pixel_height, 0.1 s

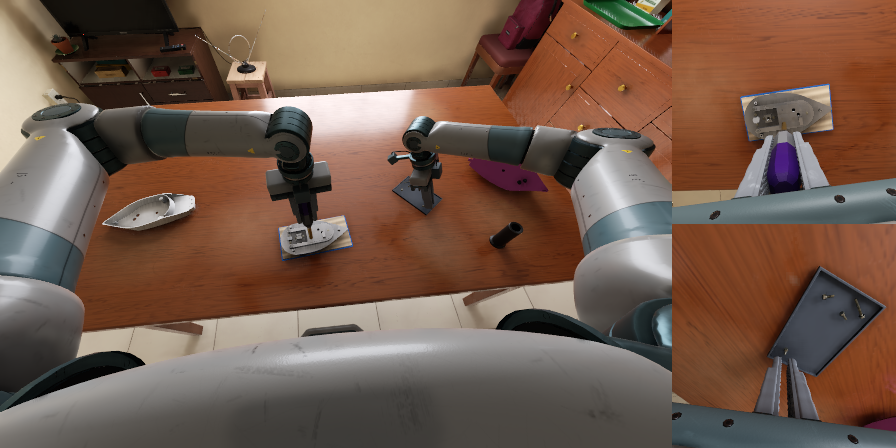R 310 656 462, 37 91 -18, 44 0 90, 10. L -77 533 333, 0 100 1, 98 0 22, 29. Base. Camera 689, 0 86 50, 100 0 0

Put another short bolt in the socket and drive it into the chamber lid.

R428202034500500500501 L306216154500500500490 B500500500
